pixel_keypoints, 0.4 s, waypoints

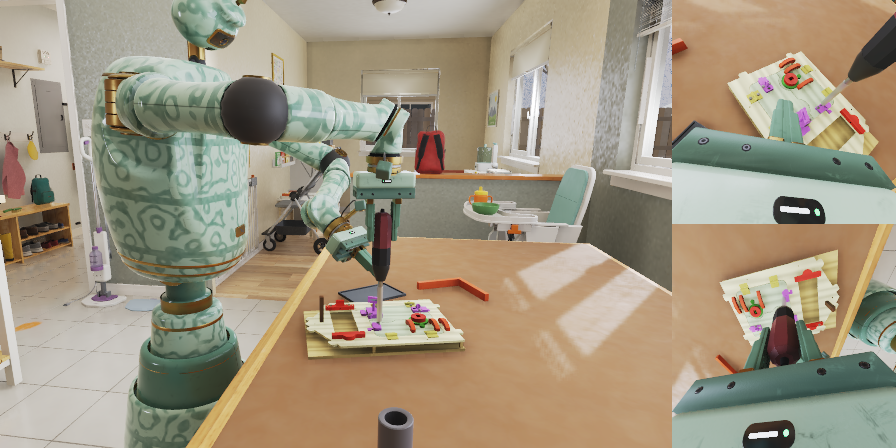R 89 20 852, -1 98 22, -99 2 -12, 34. L 94 108 986, 64 66 -38, -62 16 -76, 0. Base. Camera 410, 0 -98 -20

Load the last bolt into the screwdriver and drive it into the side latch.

R547423503555513502533514503 L506517500
